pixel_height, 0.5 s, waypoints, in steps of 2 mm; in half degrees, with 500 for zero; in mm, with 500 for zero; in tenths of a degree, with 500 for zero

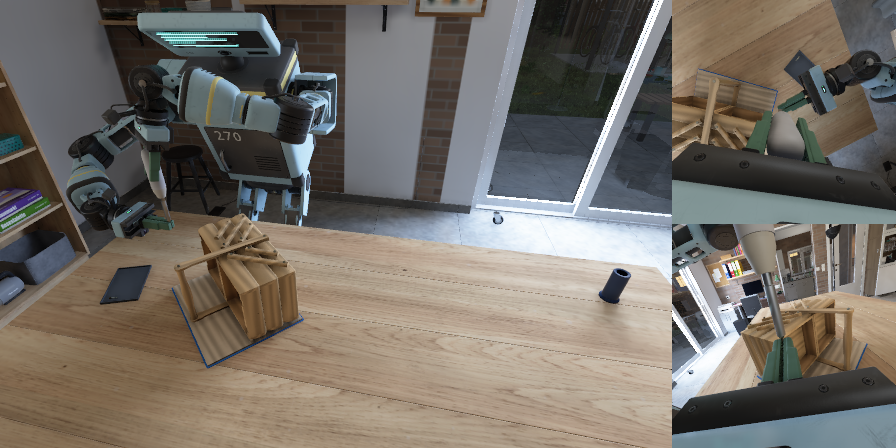R -447 521 806, 98 3 -22, -22 0 -98, 2. L -443 369 798, -20 97 -14, -61 -1 80, 33. Base. Camera 1468, 0 54 84, 100 0 0

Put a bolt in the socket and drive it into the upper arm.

R167223475500500499502 L152176545500500498467 B500500500
